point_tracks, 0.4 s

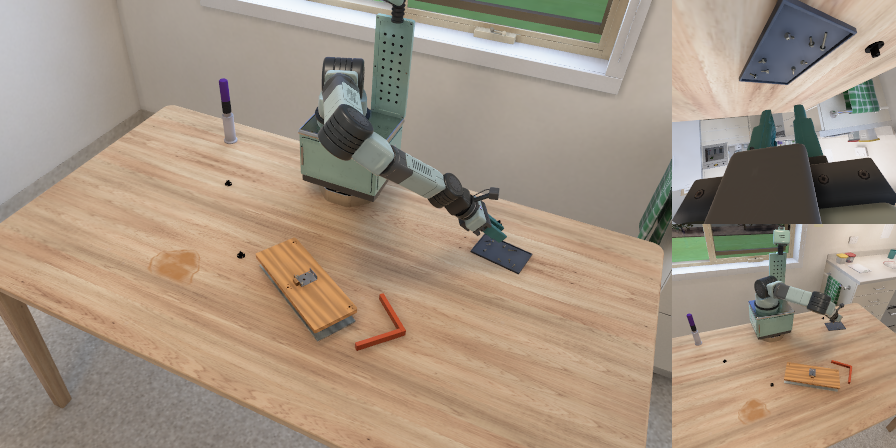R 446 24 1597, 75 49 44, 0 -66 75, 24. Camera 1160, 1 -75 -66
0: (469.1, 209.8, 1.544)
1: (499.4, 237.3, 1.580)
2: (496.0, 226.4, 1.614)

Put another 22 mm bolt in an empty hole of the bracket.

0: (479.8, 221.1, 1.602)
1: (511.9, 245.8, 1.630)
2: (508.7, 235.1, 1.663)
